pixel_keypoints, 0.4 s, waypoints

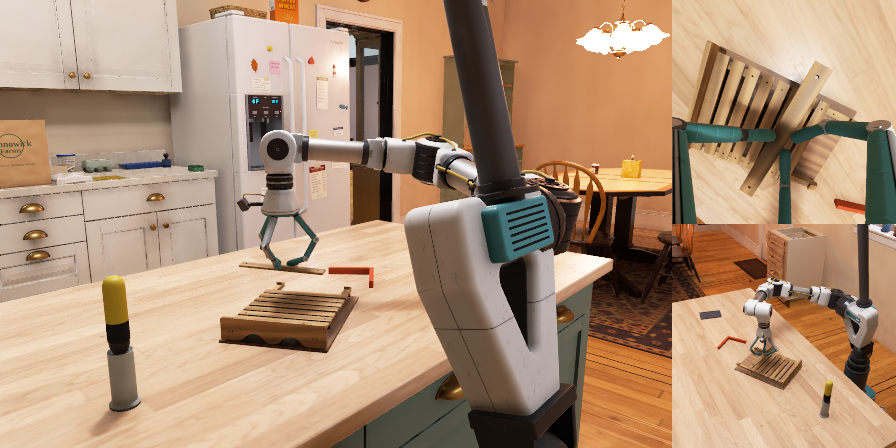R -122 120 1187, 1 98 20, 32 -19 93, 22, tips 0 -19 167, 14 9 166, -13 9 166. Base. Camera 446, -1 -98 -20

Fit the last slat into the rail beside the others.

R467511565467585570471581558t500503499i499497499m501498499 B500500500
